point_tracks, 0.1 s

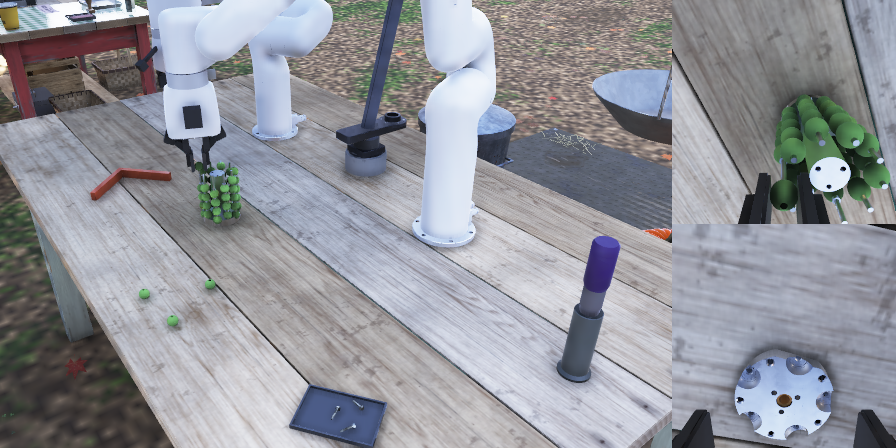R -502 -424 1885, 1 86 50, -73 -34 59, 85. L -274 -132 1218, 1 86 50, 97 -13 21, 16. Camera 644, 0 -86 -51
0: (165.8, 45.4, 1.825)
1: (181.6, 88.4, 1.854)
2: (161.8, 81.4, 1.916)
10: (189.2, 97.9, 1.158)
11: (206.1, 155.4, 1.222)
12: (187.5, 157.4, 1.215)

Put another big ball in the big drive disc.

10: (189.4, 98.9, 1.159)
11: (204.4, 156.5, 1.222)
12: (189.6, 158.0, 1.216)
